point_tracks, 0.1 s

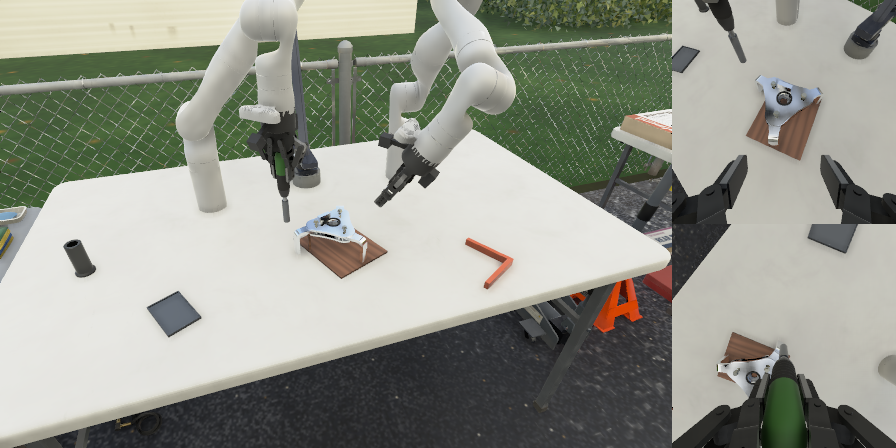R -124 -126 898, 0 82 58, -89 -26 37, 30. L 122 -75 912, -48 54 69, 46 -51 73, 76. Camera 679, 0 -82 -58
0: (276.9, 118.1, 0.829)
1: (290.5, 170.9, 0.889)
2: (272.3, 166.4, 0.908)
10: (419.0, 157.4, 0.830)
11: (393.9, 182.3, 0.947)
12: (379.2, 200.7, 0.878)

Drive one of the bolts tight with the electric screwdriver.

0: (301.4, 117.5, 0.832)
1: (310.6, 169.3, 0.895)
2: (298.1, 166.6, 0.907)
10: (419.1, 157.5, 0.830)
11: (393.9, 182.3, 0.947)
12: (379.2, 200.8, 0.878)
